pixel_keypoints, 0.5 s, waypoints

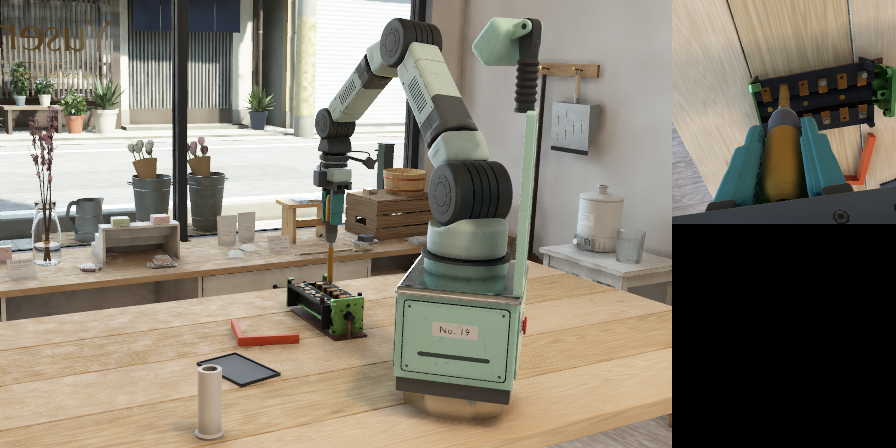R -9 -14 2040, -3 98 20, 45 19 -87, 30. Camera 623, 3 -98 -20

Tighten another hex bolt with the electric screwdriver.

R496415501491487498498492503
